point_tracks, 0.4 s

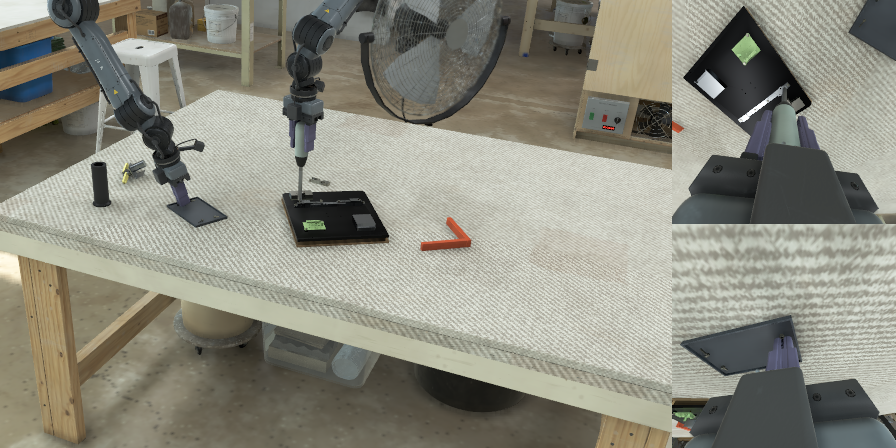R -408 -65 2042, 18 79 59, -60 -39 70, 2. L -87 -204 1956, -5 89 46, -80 -30 51, 35. Base. Camera 1663, 6 -89 -45
0: (168.1, 161.3, 1.971)
1: (183.9, 200.3, 2.034)
2: (180.2, 197.3, 2.049)
10: (302.4, 98.1, 1.902)
11: (292.8, 140.6, 1.970)
12: (309.6, 146.0, 1.942)
base: (0.000, 0.000, 0.000)

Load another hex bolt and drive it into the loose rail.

0: (168.2, 161.7, 1.971)
1: (183.7, 200.5, 2.035)
2: (180.3, 197.8, 2.049)
10: (302.4, 98.5, 1.902)
11: (298.0, 142.7, 1.962)
12: (304.2, 144.7, 1.952)
